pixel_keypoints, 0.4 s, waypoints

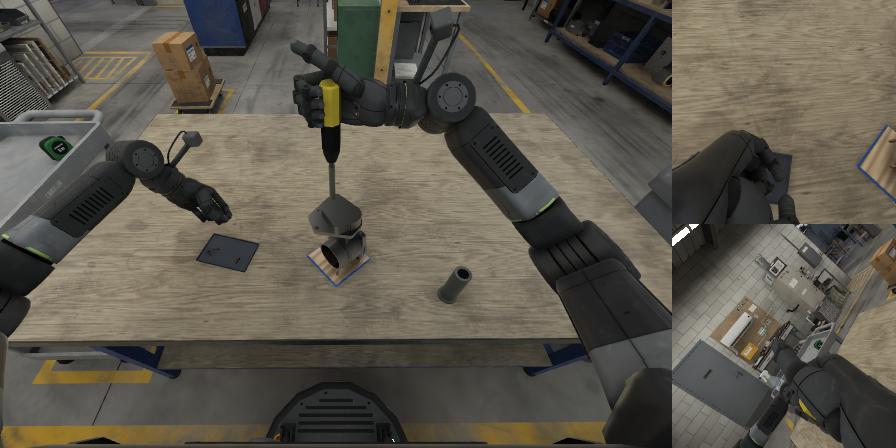R -61 -165 375, -82 44 -36, -57 -64 52, 0, tips 66 95 80, 22 48 75, 5 45 76, -11 44 76, -29 47 75. L -256 -4 650, 59 76 28, 16 24 -96, 6, tips 17 -32 106, 18 -63 108, 7 -43 74, -10 -40 66, -21 -39 60. Base. Head 0 50. Camera 1413, 0 -63 -78

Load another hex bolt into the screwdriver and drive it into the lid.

R533276492469314492462305492t499501499i500500497m500500496r500501497l500500499 L350448497386508528383505529t500500500i500500500m500500500r500500500l500500500 B500500500
